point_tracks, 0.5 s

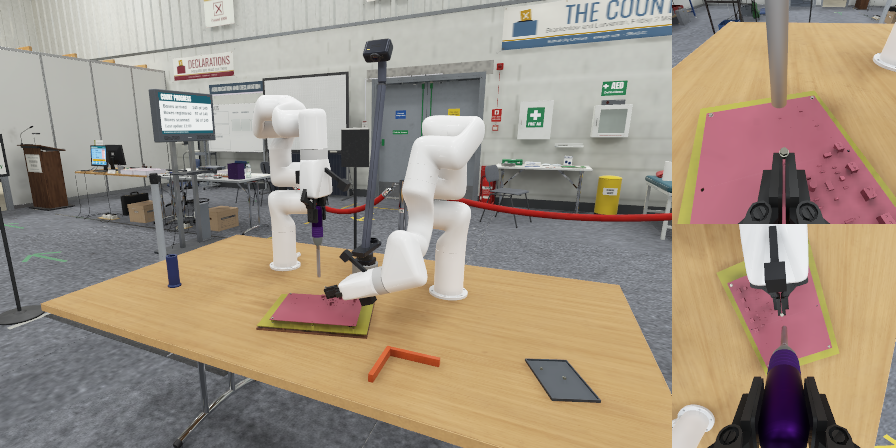R -55 -32 1137, 3 97 23, -51 21 -83, 31. L -8 197 1174, -83 27 49, 44 -22 87, 2. Camera 547, -1 -97 -23
0: (313.7, 169.0, 1.110)
1: (320.6, 209.9, 1.159)
2: (310.5, 213.3, 1.116)
10: (368.0, 282.4, 1.115)
11: (333.9, 289.2, 1.184)
12: (330.6, 292.0, 1.165)

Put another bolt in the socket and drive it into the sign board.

0: (313.7, 168.6, 1.110)
1: (317.6, 210.6, 1.146)
2: (313.7, 211.9, 1.129)
10: (360.6, 280.9, 1.123)
11: (327.0, 287.9, 1.191)
12: (323.9, 290.4, 1.173)
